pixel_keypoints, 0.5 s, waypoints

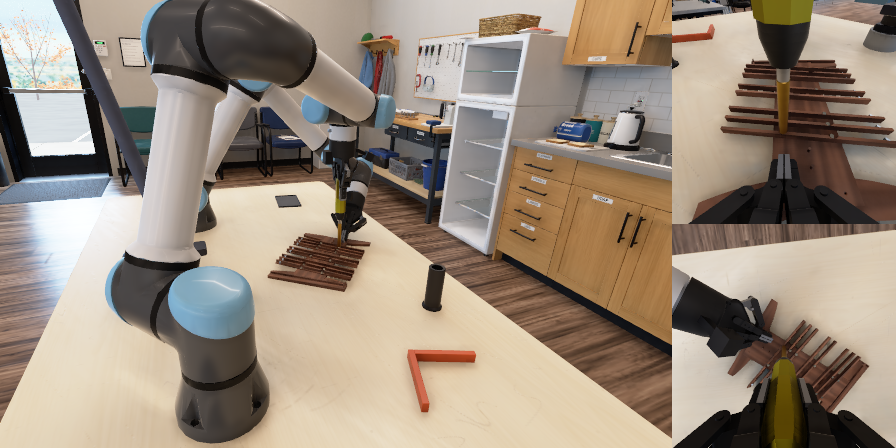R 15 -99 1111, -2 93 37, 28 36 -89, 28. L 27 35 1223, -25 86 -44, -95 -14 27, 0. Camera 521, 3 -93 -37

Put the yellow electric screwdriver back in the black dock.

R520365442516427441521433447 L516464499504509500510510500
